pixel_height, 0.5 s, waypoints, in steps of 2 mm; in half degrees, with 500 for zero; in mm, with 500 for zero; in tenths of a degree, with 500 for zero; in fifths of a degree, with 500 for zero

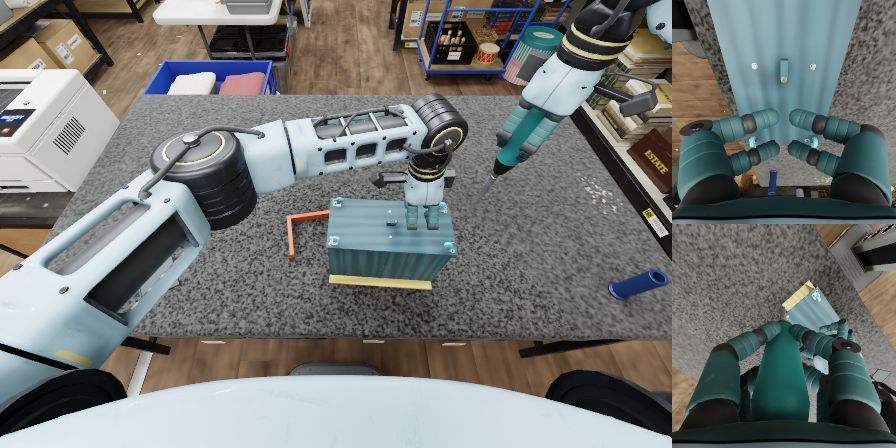R 286 299 332, -1 100 1, -71 0 -71, 7, tips 22 -11 128, 19 12 129, -19 5 127, -19 -8 128. L 169 468 314, 14 99 -1, 7 0 100, 8, tips 19 12 109, 19 -12 109, -19 -12 109, -19 12 109. Base. Head 0 58. Camera 1458, 0 85 53, 100 0 0

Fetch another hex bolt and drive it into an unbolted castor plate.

R491145580500500500493t496521488i500467478m500474480r500529479 L398210496499500488499t500499499i500502498m500502499r500498498 B500499500
